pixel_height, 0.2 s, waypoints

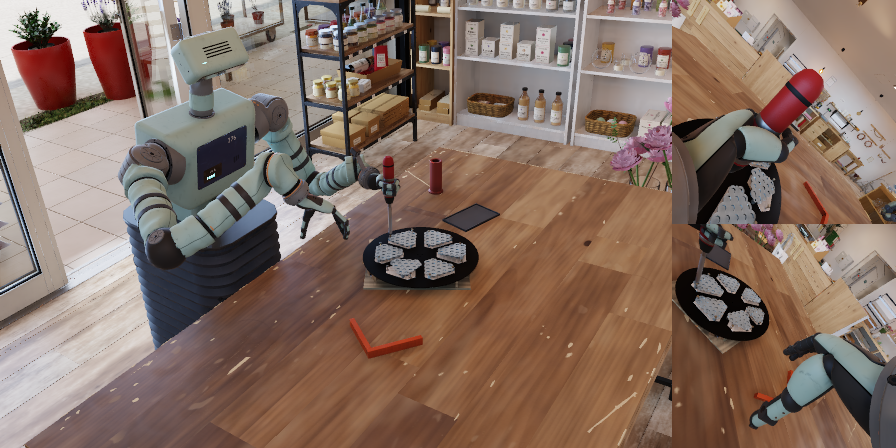R -82 791 1396, 1 100 0, 100 -1 -3, 81, tips 13 -11 103, 18 87 105, 3 89 105. L 78 811 1627, -12 -1 -99, -99 -9 12, 0, tips 29 -53 86, 16 -30 58, 5 -30 57. Base. Camera 1007, -3 48 88, 100 7 0

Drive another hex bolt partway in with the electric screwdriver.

R323233217t500500500i500501499m500500500 L386195192501500500500t499497499i501492488m500492491 B500500500
